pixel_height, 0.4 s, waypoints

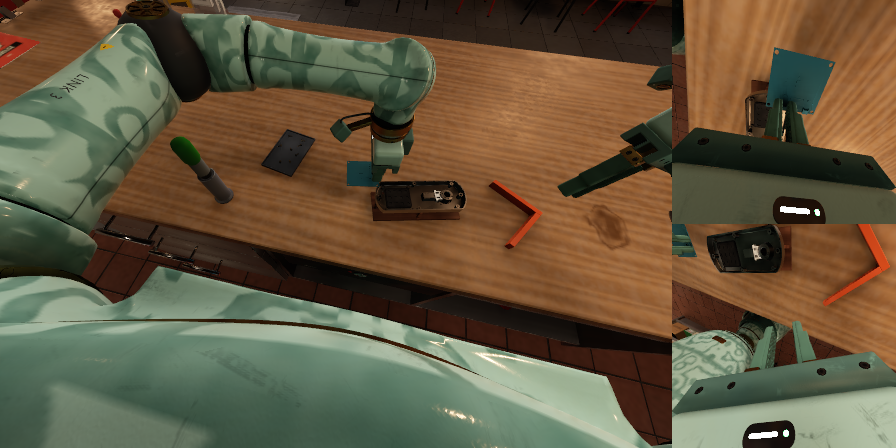R 376 297 197, -40 91 -8, 89 41 19, 25. L 90 401 304, 1 100 0, 5 0 100, 7. Base. Camera 507, 0 91 41, 100 0 0

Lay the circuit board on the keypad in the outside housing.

R574187210500500500500 L408186094501495499493
